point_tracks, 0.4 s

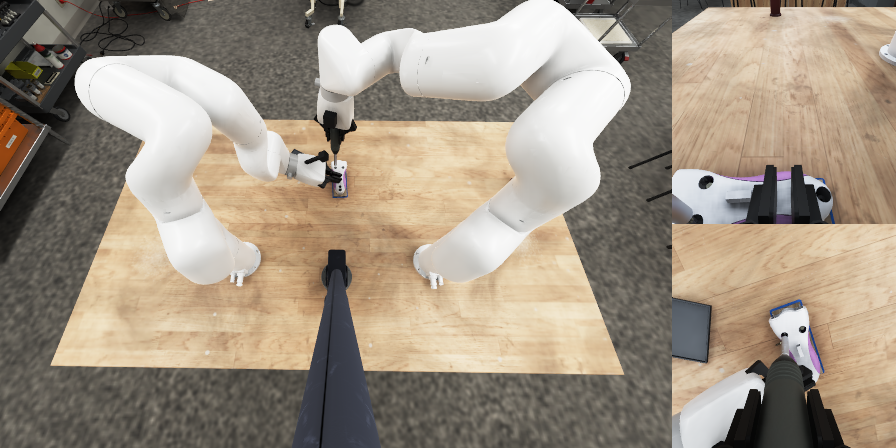R -3 -286 715, -1 36 93, 95 29 -11, 32. L -5 -173 828, 90 17 39, -2 93 -36, 10. Camera 782, 0 -36 -93
0: (334.3, 100.9, 0.603)
1: (326.5, 131.5, 0.718)
2: (341.9, 135.5, 0.712)
10: (302.3, 167.4, 0.781)
11: (333.4, 179.7, 0.822)
12: (333.6, 172.7, 0.833)

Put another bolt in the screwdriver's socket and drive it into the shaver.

0: (334.4, 100.5, 0.602)
1: (328.3, 131.7, 0.716)
2: (340.2, 134.8, 0.712)
10: (304.2, 168.6, 0.786)
11: (335.0, 180.7, 0.828)
12: (335.1, 173.8, 0.839)
